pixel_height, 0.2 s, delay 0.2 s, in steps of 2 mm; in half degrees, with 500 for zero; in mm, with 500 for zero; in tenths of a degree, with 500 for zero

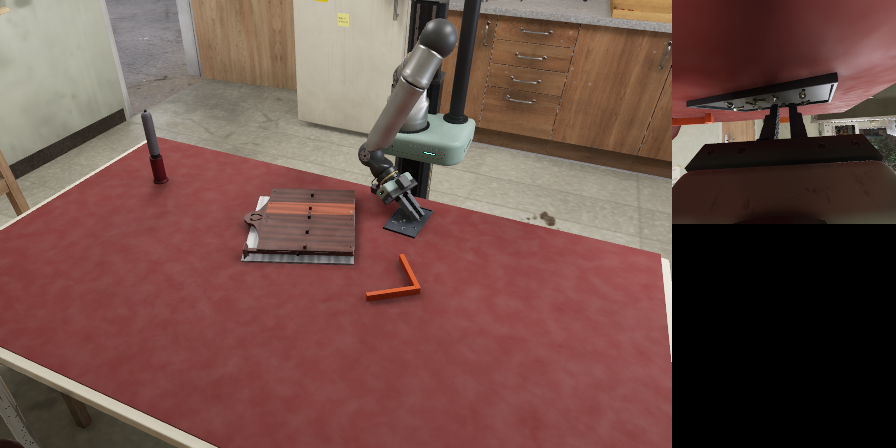R 234 837 1213, 58 56 -59, 72 0 70, 13. Base. Camera 1616, 0 58 81, 100 0 0

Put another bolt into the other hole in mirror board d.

R416214389500500500487 B500500500
